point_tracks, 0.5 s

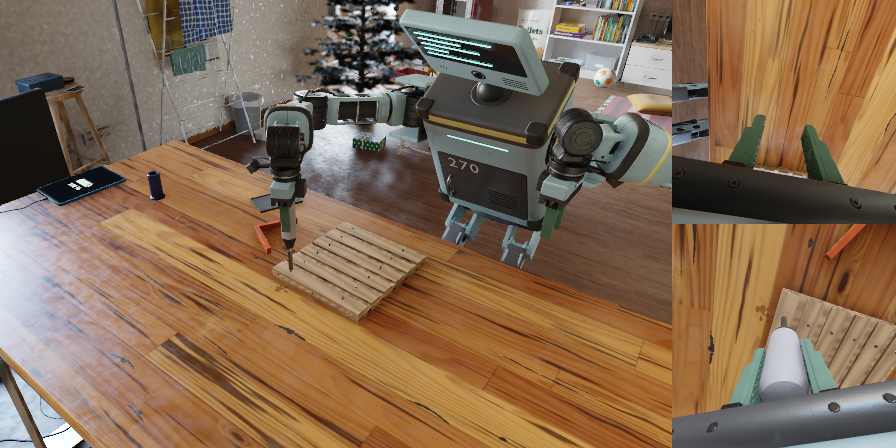R -115 -5 1227, 0 85 53, 15 -52 84, 37. L 439 7 1040, -1 85 53, -63 41 -66, 41. Base. Camera 818, 1 -85 -53
0: (284.8, 176.3, 1.164)
1: (284.5, 227.2, 1.203)
2: (290.1, 215.0, 1.251)
10: (564.7, 173.7, 0.976)
11: (544.6, 232.8, 1.020)
12: (555.4, 220.4, 1.060)
base: (0.000, 0.000, 0.000)

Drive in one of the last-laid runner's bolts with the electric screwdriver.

0: (285.2, 179.6, 1.168)
1: (285.5, 229.1, 1.212)
2: (290.0, 218.8, 1.251)
10: (564.5, 173.9, 0.976)
11: (544.5, 233.0, 1.020)
12: (555.2, 220.5, 1.060)
